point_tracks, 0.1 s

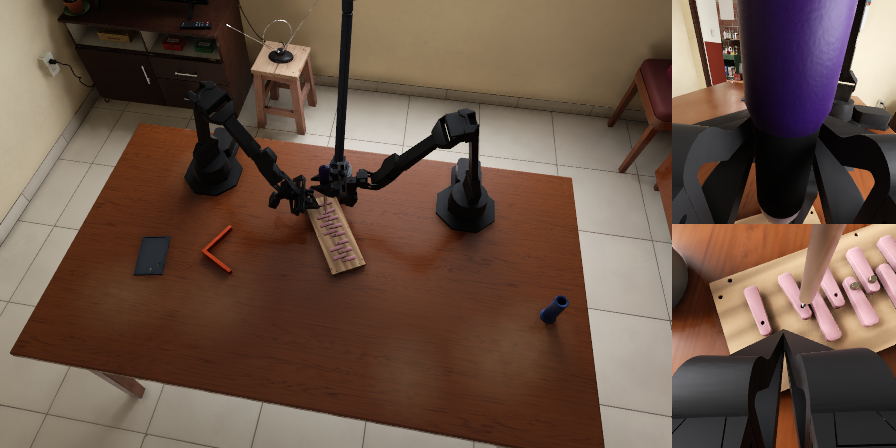R -70 -60 1679, 60 44 66, 1 83 -56, 0. L -69 -130 1537, -100 4 -2, -5 -83 55, 29. Camera 1395, -1 -55 -83
0: (292.6, 189.5, 1.599)
1: (315.2, 203.8, 1.684)
2: (315.1, 208.4, 1.673)
10: (350.6, 181.1, 1.540)
11: (313.4, 176.7, 1.551)
12: (313.7, 188.7, 1.523)

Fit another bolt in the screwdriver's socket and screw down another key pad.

10: (351.3, 181.1, 1.541)
11: (314.2, 177.9, 1.549)
12: (314.5, 187.4, 1.527)
